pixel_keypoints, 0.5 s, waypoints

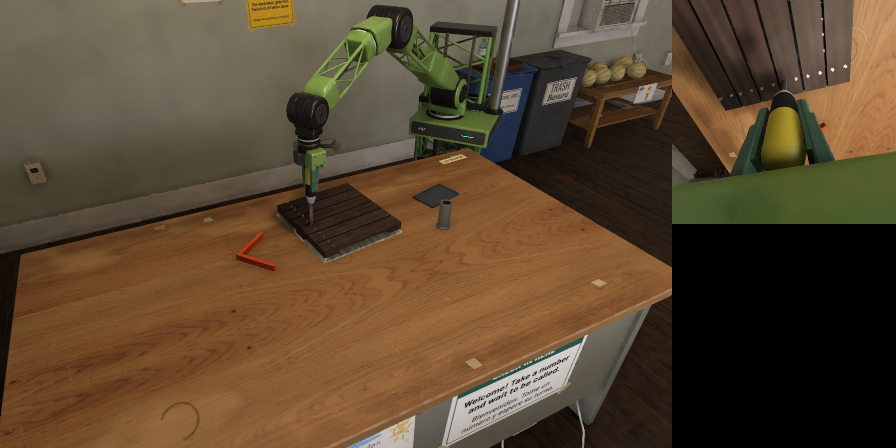R -76 -107 1413, 0 83 56, 54 47 -70, 33. Base. Camera 876, -1 -83 -56

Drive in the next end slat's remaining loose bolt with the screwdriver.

R473394502473446495475450511
